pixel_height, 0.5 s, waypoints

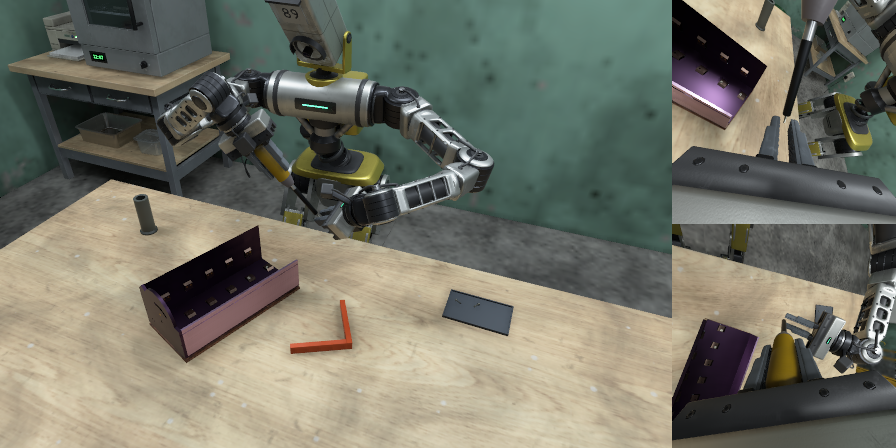R -125 510 931, 57 82 2, 82 -57 -8, 31. L -27 634 928, -56 55 62, 50 -37 78, 13. Base. Camera 824, 0 58 82, 100 -1 0

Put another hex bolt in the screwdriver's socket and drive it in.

R297169314499489501469 L342216189500488500500 B500500624
